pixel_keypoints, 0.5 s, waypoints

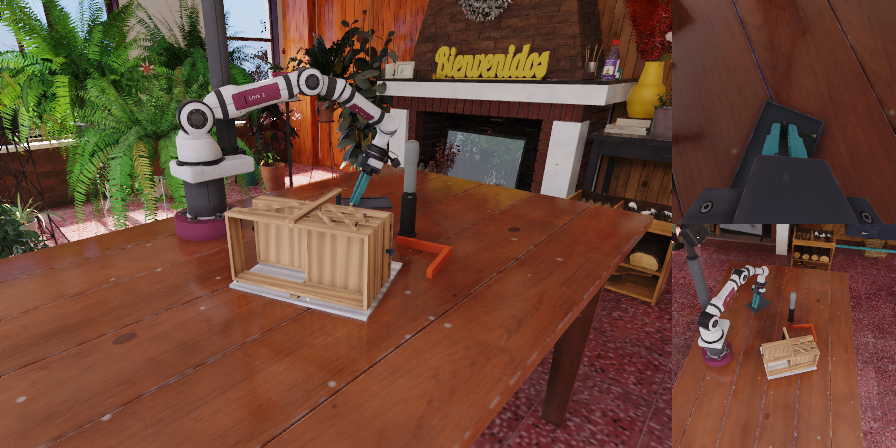R 59 -76 1245, -40 89 21, -30 -34 89, 11. Camera 395, -1 -93 -36

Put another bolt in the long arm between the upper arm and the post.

R534406497519460502516458494
